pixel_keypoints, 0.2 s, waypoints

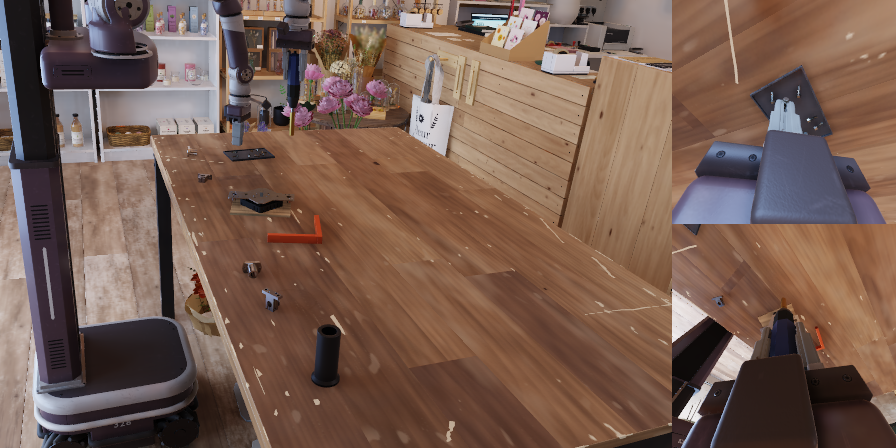R -113 -403 1714, -7 91 40, 99 12 -11, 33. L -324 -272 2079, -11 92 37, 21 -34 91, 3. Base. Camera 1426, 7 -91 -40

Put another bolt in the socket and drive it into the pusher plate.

R459208500450276499465278500 L398317493402369496401371501 B500500500
